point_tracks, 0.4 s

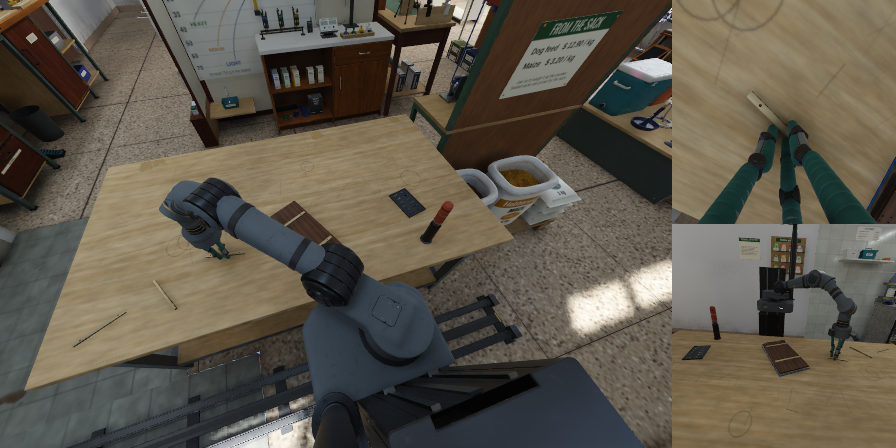R -437 118 871, 0 56 83, -12 -82 56, 19. Base. Camera 802, 0 -56 -83
0: (208.4, 237.9, 0.772)
1: (221.9, 258.0, 0.861)
2: (223.6, 249.0, 0.882)
base: (0.000, 0.000, 0.000)

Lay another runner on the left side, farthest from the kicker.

0: (208.1, 237.6, 0.770)
1: (221.8, 257.2, 0.860)
2: (223.2, 249.3, 0.879)
